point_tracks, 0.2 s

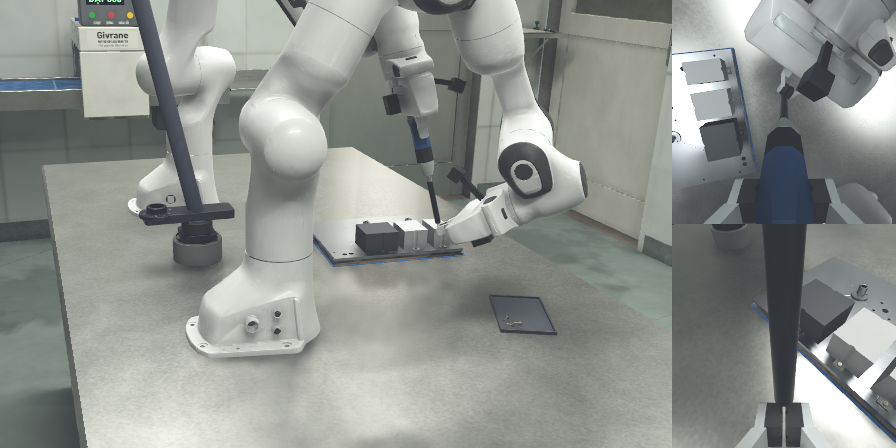R 215 8 1526, -82 31 47, 40 -28 87, 2. L 161 -179 1490, 24 95 21, 17 17 -97, 30. Camera 591, 3 -95 -32
0: (499.9, 207.8, 1.469)
1: (442.2, 228.7, 1.516)
2: (445.2, 225.5, 1.536)
10: (404.4, 68.7, 1.465)
11: (422.0, 130.8, 1.466)
12: (414.8, 129.4, 1.514)

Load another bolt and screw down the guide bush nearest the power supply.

0: (499.9, 207.6, 1.469)
1: (441.1, 229.7, 1.510)
2: (446.2, 224.3, 1.542)
10: (404.3, 68.4, 1.464)
11: (419.7, 130.2, 1.480)
12: (416.8, 129.6, 1.499)
